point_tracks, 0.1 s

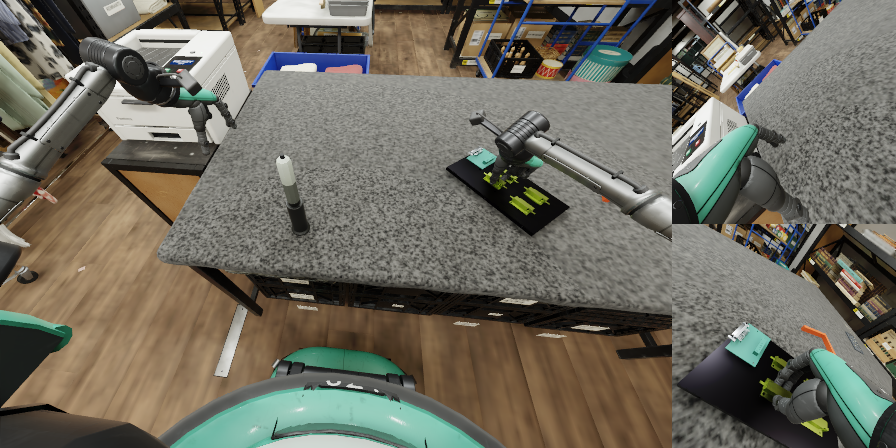R 436 -124 628, 6 53 85, 85 -48 24, 9, tips 15 35 124, 24 59 125, 7 60 126, -10 43 56, -22 42 51. L -285 -215 564, 1 56 83, -29 80 -53, 95, tips 15 9 124, 23 -101 126, 6 -103 125, -10 -40 66, -21 -39 60. Base. Camera 508, -1 -55 -83
0: (524.1, 140.5, 0.527)
1: (492.5, 179.6, 0.625)
2: (499.9, 175.0, 0.632)
3: (0.015, 0.035, 0.124)
4: (0.024, 0.059, 0.125)
5: (0.007, 0.060, 0.126)
6: (-0.010, 0.043, 0.056)
7: (-0.022, 0.042, 0.051)
10: (191.8, 82.0, 0.464)
11: (203.9, 149.4, 0.533)
12: (230.2, 121.0, 0.594)
13: (0.015, 0.009, 0.124)
14: (0.023, -0.101, 0.126)
15: (0.006, -0.103, 0.125)
16: (-0.010, -0.040, 0.066)
17: (-0.021, -0.039, 0.060)
base: (0.000, 0.000, 0.000)

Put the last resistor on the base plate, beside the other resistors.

0: (521.1, 143.0, 0.534)
1: (491.7, 180.8, 0.632)
2: (496.7, 177.7, 0.637)
3: (0.017, 0.047, 0.121)
4: (0.023, 0.053, 0.124)
5: (0.006, 0.055, 0.123)
6: (-0.011, 0.043, 0.055)
10: (191.8, 82.0, 0.464)
11: (203.8, 149.4, 0.533)
12: (230.2, 121.0, 0.594)
13: (0.015, 0.008, 0.124)
14: (0.023, -0.102, 0.126)
15: (0.006, -0.102, 0.126)
17: (-0.021, -0.039, 0.059)
